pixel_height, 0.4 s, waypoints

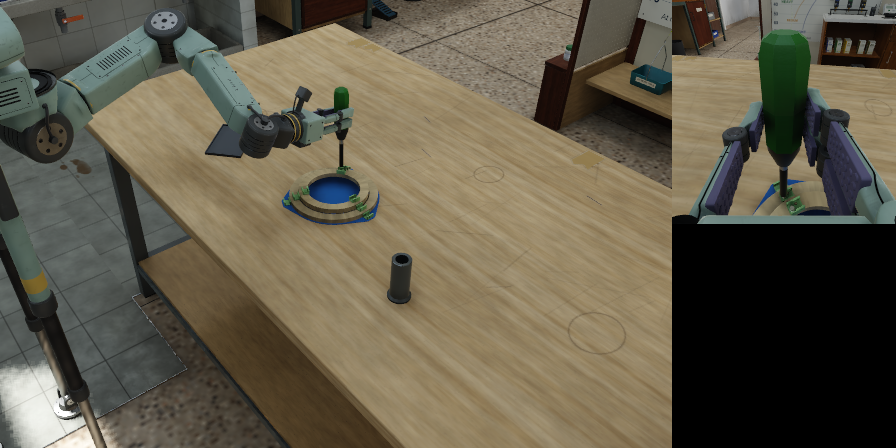R 7 757 1353, 67 20 71, 73 -1 -68, 33. Base. Camera 927, 0 62 78, 100 0 0

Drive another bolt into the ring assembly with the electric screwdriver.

R338115168500500500487
